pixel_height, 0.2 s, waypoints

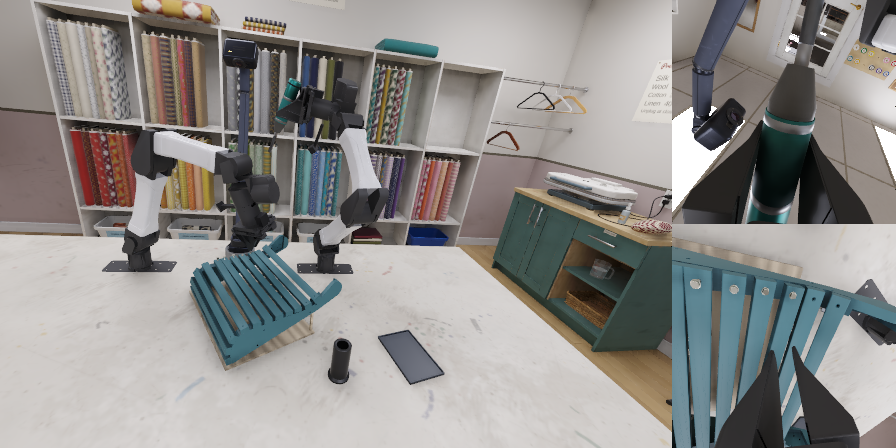R -204 413 794, 29 94 15, 43 -27 86, 16. L -161 50 974, -99 -15 6, -8 13 -99, 37. Camera 556, 4 37 93, 99 -11 0

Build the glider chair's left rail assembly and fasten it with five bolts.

R250244143503515506499 L281113505500500500489
